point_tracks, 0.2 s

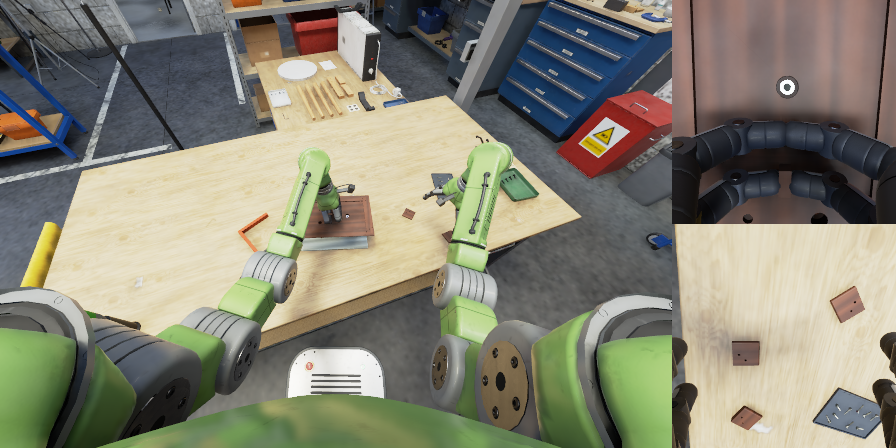R 356 -42 771, 0 42 91, -49 -79 37, 126, tips 18 -74 147, 18 74 147, -18 74 147, -18 -74 147. L -3 -31 828, 22 52 83, 4 84 -54, 0, tips 18 6 129, 18 -4 129, -18 -8 130, -18 10 130. Base. Camera 792, 0 -54 -84
0: (461.2, 190.4, 0.662)
1: (458.6, 228.1, 0.744)
2: (429.3, 193.8, 0.797)
3: (0.018, -0.074, 0.147)
4: (0.018, 0.074, 0.147)
5: (-0.018, 0.074, 0.147)
6: (-0.018, -0.074, 0.147)
10: (325.5, 193.1, 0.728)
11: (334.4, 216.6, 0.822)
12: (334.1, 212.0, 0.833)
13: (0.018, 0.006, 0.129)
14: (0.018, -0.004, 0.129)
15: (-0.018, -0.008, 0.130)
16: (-0.018, 0.010, 0.130)
base: (0.000, 0.000, 0.000)

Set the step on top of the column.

0: (461.2, 190.4, 0.662)
1: (458.6, 228.1, 0.744)
2: (429.3, 193.7, 0.797)
10: (325.5, 193.1, 0.728)
11: (334.3, 216.7, 0.821)
12: (334.1, 212.0, 0.832)
13: (0.018, 0.002, 0.124)
14: (0.018, 0.005, 0.121)
15: (-0.018, 0.004, 0.120)
16: (-0.018, -0.003, 0.120)
